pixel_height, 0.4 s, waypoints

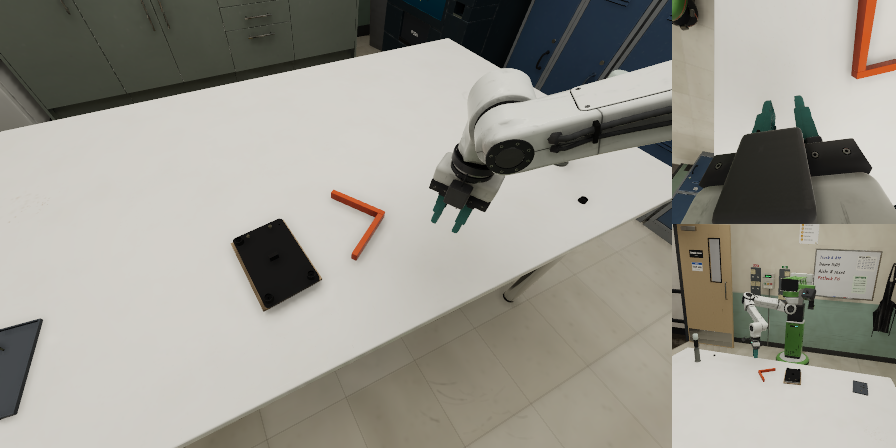R 208 430 347, 0 100 0, -82 0 57, 30. Base. Head -25 52. Camera 512, 0 79 62, 100 0 0

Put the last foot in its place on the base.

R481205084500558500500 E500500
